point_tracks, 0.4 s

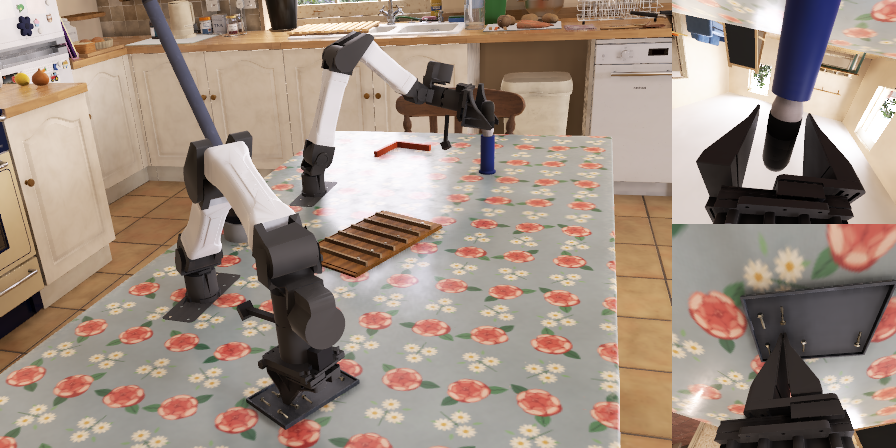R -73 257 1007, 10 93 35, 66 -33 68, 2. L 429 -275 1876, 86 29 -43, 51 -36 78, 60. Camera 1389, -7 -92 -38
0: (274.8, 325.1, 0.964)
1: (280.6, 399.6, 0.999)
2: (290.9, 392.2, 1.014)
10: (449.6, 113.8, 1.927)
11: (494.6, 120.0, 1.907)
12: (484.9, 127.1, 1.844)

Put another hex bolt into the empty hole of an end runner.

0: (274.5, 325.2, 0.964)
1: (280.8, 399.4, 1.000)
2: (290.3, 392.6, 1.013)
10: (441.0, 113.5, 1.941)
11: (485.5, 119.5, 1.921)
12: (475.5, 126.6, 1.858)
